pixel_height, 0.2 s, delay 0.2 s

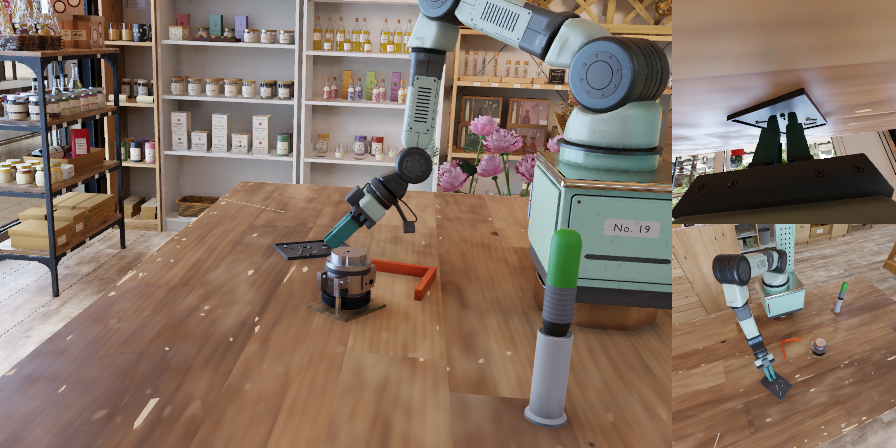R 8 409 1406, -70 72 -3, 4 0 -100, 13. Camera 430, 1 26 97, 100 -3 0

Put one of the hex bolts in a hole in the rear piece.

R332241017500500500492
